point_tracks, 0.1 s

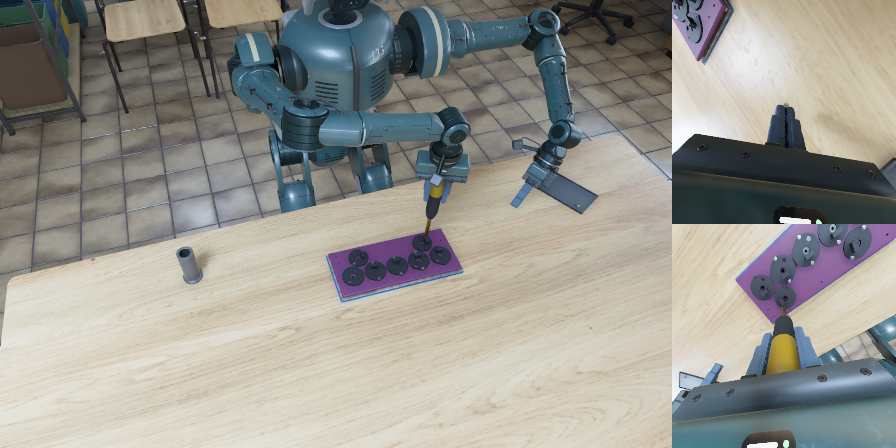R 233 -66 1172, -1 63 77, -99 -10 7, 30. L 483 -58 1334, -42 79 46, 49 -23 84, 2. Base. Camera 1031, 1 -64 -77
0: (443.0, 157.5, 1.079)
1: (444.8, 196.1, 1.170)
2: (423.5, 194.1, 1.174)
10: (542.7, 163.6, 1.279)
11: (516.2, 200.6, 1.343)
12: (514.7, 202.1, 1.325)
base: (0.000, 0.000, 0.000)

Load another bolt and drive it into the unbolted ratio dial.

0: (442.1, 160.3, 1.085)
1: (437.8, 197.8, 1.177)
2: (429.3, 197.1, 1.179)
10: (537.3, 167.5, 1.274)
11: (508.6, 204.1, 1.332)
12: (509.3, 206.4, 1.314)
